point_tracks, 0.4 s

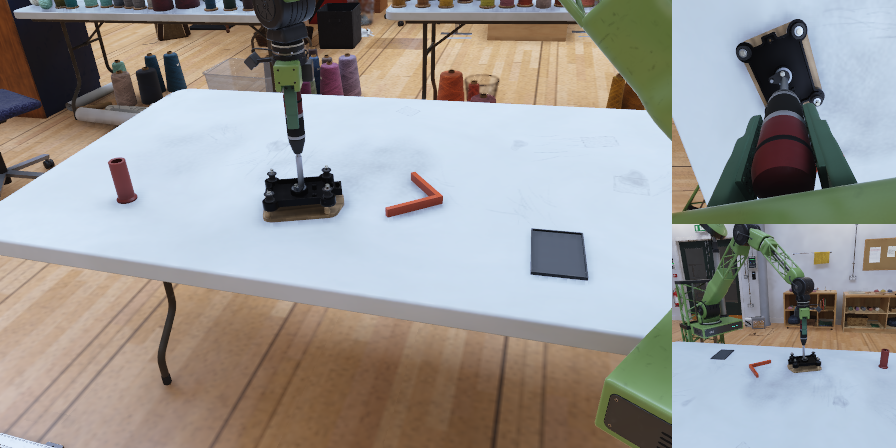R -85 -208 1230, 5 85 53, 5 -53 84, 38. Base. Camera 653, -7 -85 -52
0: (288.9, 65.3, 1.167)
1: (292.4, 128.1, 1.206)
2: (295.5, 117.2, 1.255)
base: (0.000, 0.000, 0.000)

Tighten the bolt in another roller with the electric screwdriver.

0: (287.1, 52.1, 1.154)
1: (291.9, 112.6, 1.209)
2: (293.0, 109.0, 1.226)
